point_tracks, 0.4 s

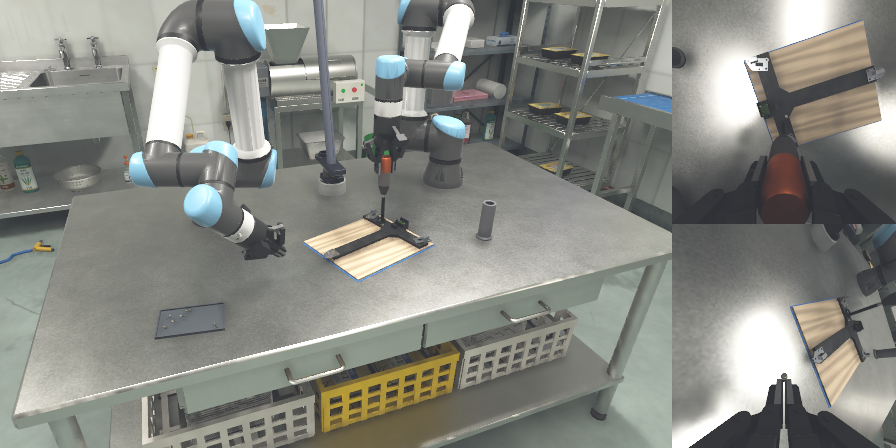R -145 65 1173, 45 38 81, 78 -60 -15, 2. L 141 -168 1354, 0 88 47, -94 16 -31, 35. Camera 700, 0 -88 -48
0: (248.0, 231.5, 1.076)
1: (273.5, 251.6, 1.175)
2: (280.2, 246.4, 1.171)
10: (386.3, 123.5, 1.298)
11: (375.4, 165.7, 1.345)
12: (392.8, 163.3, 1.362)

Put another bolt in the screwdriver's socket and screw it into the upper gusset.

0: (257.4, 227.1, 1.096)
1: (282.5, 243.9, 1.198)
2: (289.0, 241.0, 1.191)
10: (386.2, 124.6, 1.300)
11: (381.0, 166.0, 1.353)
12: (387.3, 165.1, 1.359)
